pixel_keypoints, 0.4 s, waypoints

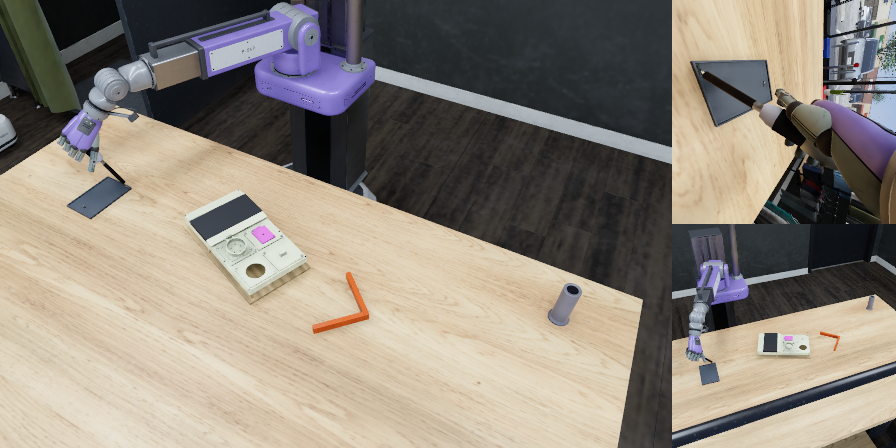R -713 -199 1485, -56 33 76, -26 80 -54, 0, tips 65 96 79, 21 45 87, 5 37 82, -11 34 78, -28 41 73. Base. Camera 1021, 1 -71 -71

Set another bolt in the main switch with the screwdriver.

R234373524240416521237424519t500500501i500499496m500500495r500500497l500500499
